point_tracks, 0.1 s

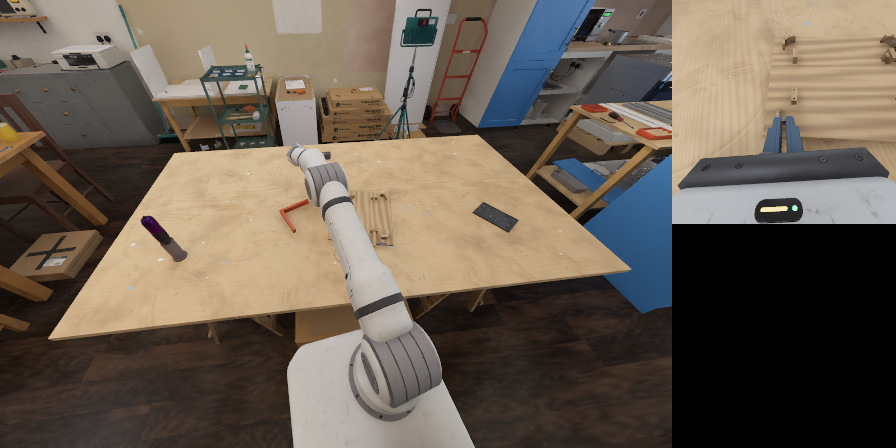R 7 -159 988, 70 49 52, 0 73 -68, 6. Base. Head -14 48. Camera 675, 0 -67 -74
0: (316.3, 170.5, 0.926)
1: (336.6, 185.2, 0.997)
2: (336.6, 188.9, 0.979)
base: (0.000, 0.000, 0.000)
head: (-0.252, 0.836)

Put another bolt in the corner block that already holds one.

0: (316.4, 171.8, 0.931)
1: (336.6, 186.8, 1.000)
2: (336.6, 189.6, 0.986)
